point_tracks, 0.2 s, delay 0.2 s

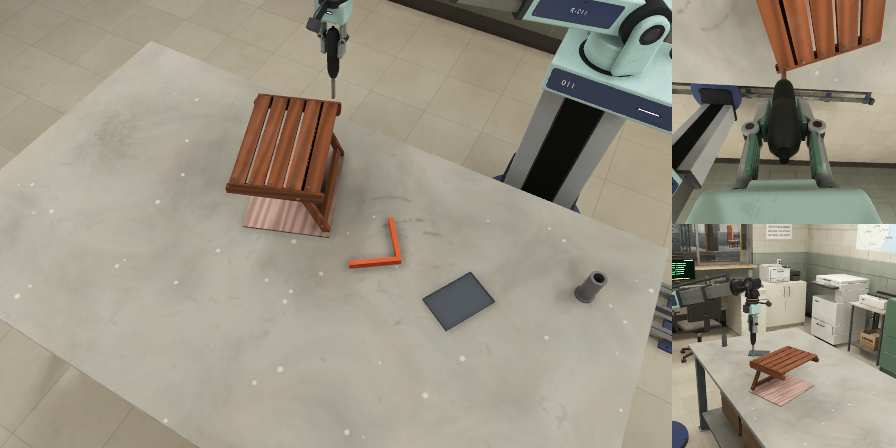R -6 -413 1244, 0 56 83, -92 -34 22, 30. Base. Camera 1177, 0 -55 -83
0: (332.3, 0.4, 1.144)
1: (342.0, 49.6, 1.238)
2: (322.6, 44.0, 1.249)
base: (0.000, 0.000, 0.000)

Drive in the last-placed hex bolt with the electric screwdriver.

0: (332.3, 2.3, 1.148)
1: (340.1, 50.5, 1.243)
2: (324.8, 46.1, 1.252)
